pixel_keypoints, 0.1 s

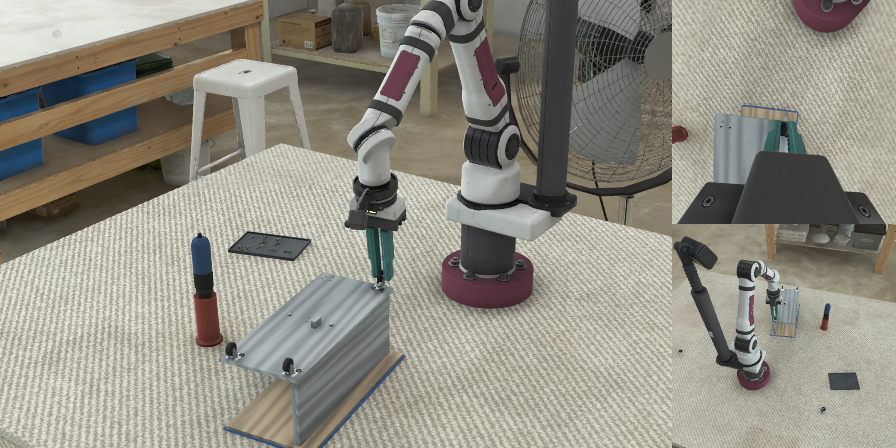R 75 76 1619, 9 83 55, 89 18 -42, 9. Camera 887, -3 -91 -41

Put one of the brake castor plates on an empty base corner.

R540477500540567499550571502
